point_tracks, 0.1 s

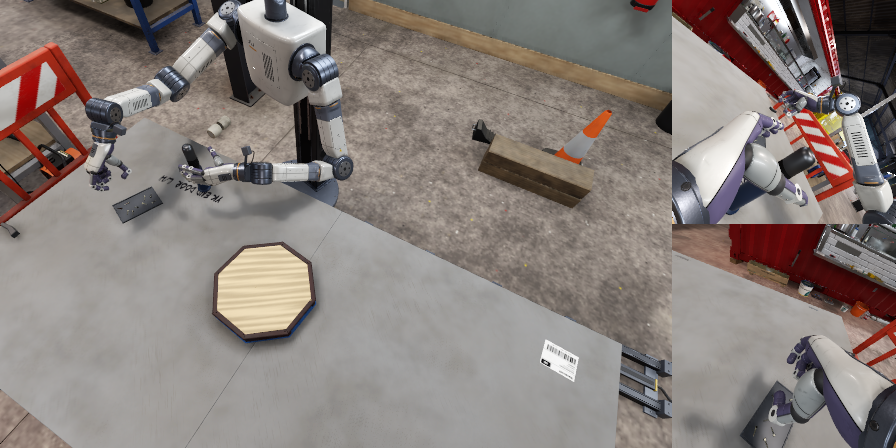R -696 -124 1083, 18 68 71, -60 65 -47, 29, tips 16 17 107, 16 78 107, 6 44 74, -10 41 66, -21 39 59. L -464 -216 1132, -78 -54 31, 62 -64 45, 96, tips 15 12 123, 21 -105 125, 4 -106 126, -13 -107 121, -28 -104 102. Base. Camera 1048, 5 -54 -84
0: (90.3, 152.9, 0.997)
1: (123.3, 179.4, 1.094)
2: (109.5, 188.6, 1.072)
3: (0.016, 0.017, 0.107)
4: (0.016, 0.078, 0.107)
5: (0.006, 0.044, 0.074)
6: (-0.010, 0.041, 0.066)
7: (-0.021, 0.039, 0.059)
10: (220.0, 176.1, 1.095)
11: (209.4, 148.6, 1.158)
12: (181.2, 167.9, 1.106)
13: (0.015, 0.012, 0.123)
14: (0.021, -0.105, 0.125)
15: (0.004, -0.106, 0.126)
16: (-0.013, -0.107, 0.121)
17: (-0.028, -0.104, 0.102)
base: (0.000, 0.000, 0.000)

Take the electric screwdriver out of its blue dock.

3: (0.016, 0.016, 0.106)
4: (0.016, 0.077, 0.107)
10: (217.7, 174.2, 1.098)
11: (207.3, 146.9, 1.161)
12: (179.1, 166.1, 1.109)
14: (0.021, -0.105, 0.124)
